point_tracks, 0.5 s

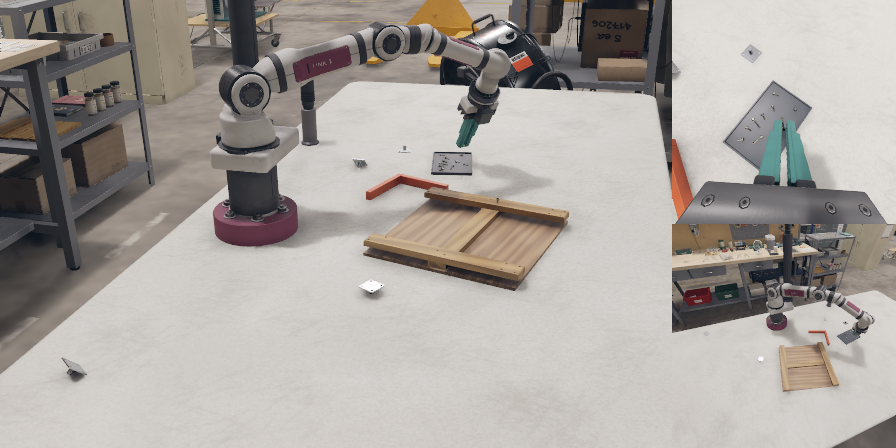R 307 -199 1871, -16 61 78, 92 -19 33, 6. Camera 1419, -4 -91 -41
0: (477.4, 104.2, 1.778)
1: (457.9, 141.3, 1.867)
2: (467.2, 139.6, 1.876)

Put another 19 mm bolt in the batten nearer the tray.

0: (476.6, 88.5, 1.708)
1: (470.6, 140.8, 1.758)
2: (478.7, 139.7, 1.763)
